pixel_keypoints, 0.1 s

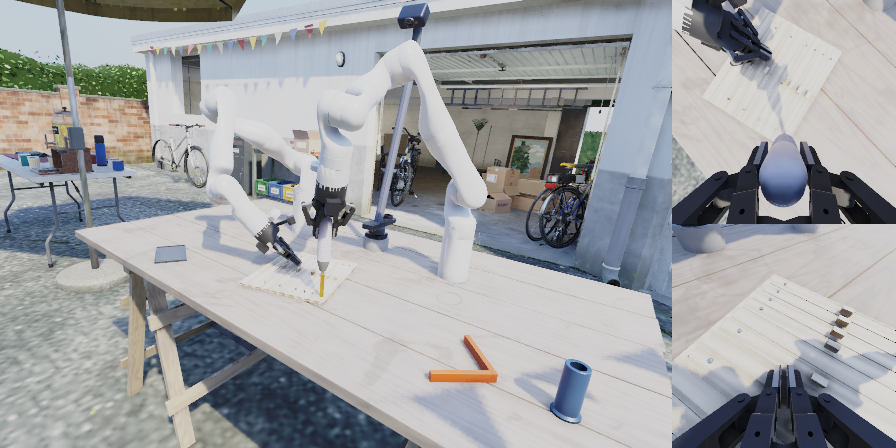R -134 112 1148, 67 69 27, 18 20 -96, 6. L -28 15 913, -13 80 59, 98 1 20, 36. Camera 466, 6 -96 -27

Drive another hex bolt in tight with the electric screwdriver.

R431515502458550506458556498 L494445500492505495485505503
